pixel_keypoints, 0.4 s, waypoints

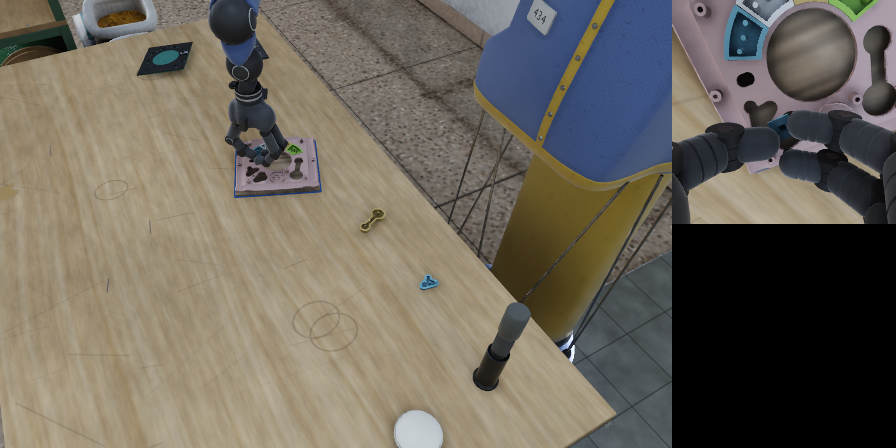R -191 -160 1298, 0 66 75, 95 25 -21, 2, tips 0 -15 159, 15 11 160, -15 8 159. Base. Camera 1696, 1 -66 -75

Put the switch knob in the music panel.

R409339531413395528418397530t500503498i500496498m500501499 B500500500
